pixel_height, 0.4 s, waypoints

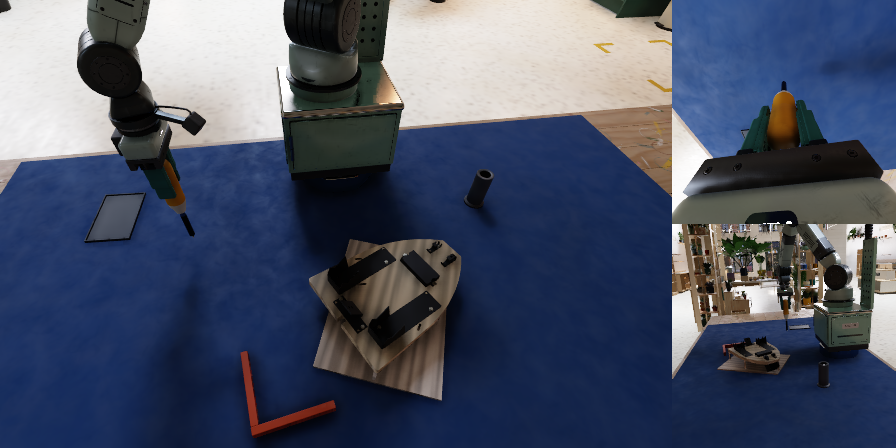R -297 444 479, 0 100 1, 13 1 -99, 35. Camera 633, 1 75 66, 100 -2 0

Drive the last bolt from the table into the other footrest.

R217198239501488501466
